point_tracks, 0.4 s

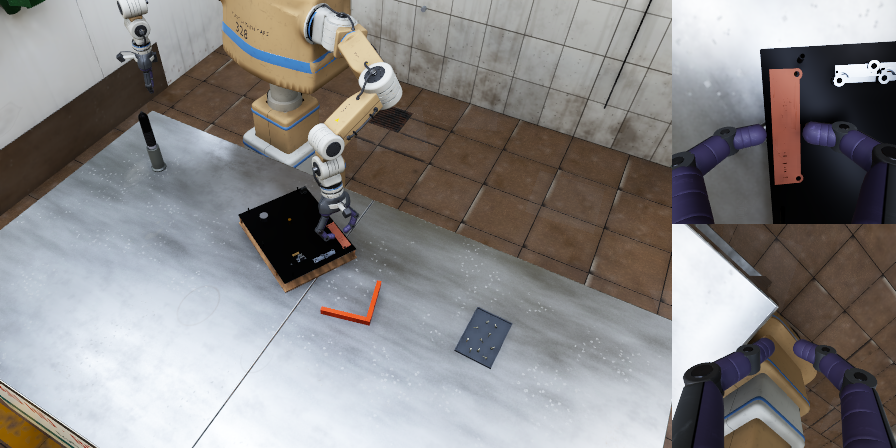R -648 -481 1989, -6 64 77, -18 -76 62, 16, tips 0 -16 146, 0 16 147. L 10 33 1605, 13 79 60, -86 39 -33, 28, tips 0 23 130, 0 -22 131. Base. Camera 1270, 0 -66 -75
0: (143.4, 56.0, 1.897)
1: (150.0, 88.7, 1.978)
2: (150.3, 82.5, 2.000)
3: (0.000, -0.016, 0.146)
4: (0.000, 0.016, 0.147)
10: (333.0, 200.0, 1.534)
11: (331.2, 238.1, 1.597)
12: (345.7, 231.4, 1.613)
13: (0.000, 0.023, 0.130)
14: (0.000, -0.022, 0.131)
base: (0.000, 0.000, 0.000)

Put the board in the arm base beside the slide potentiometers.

0: (143.3, 56.0, 1.897)
1: (150.0, 88.8, 1.978)
2: (150.2, 82.5, 2.000)
3: (0.000, -0.017, 0.146)
10: (332.9, 195.1, 1.519)
11: (330.4, 234.0, 1.582)
12: (346.5, 226.7, 1.599)
13: (0.000, 0.025, 0.130)
14: (0.000, -0.025, 0.131)
